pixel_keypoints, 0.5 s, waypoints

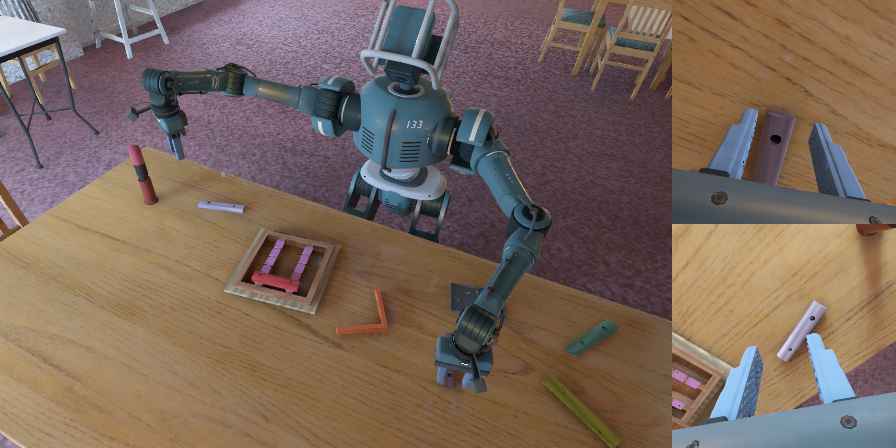R -453 -207 1238, -2 74 67, -57 -56 60, 39. L 262 347 973, -4 74 67, -98 -16 13, 46. Base. Camera 1718, 3 -74 -67

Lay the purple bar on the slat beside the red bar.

R331335502 L624701531597737529626746529 B500500500
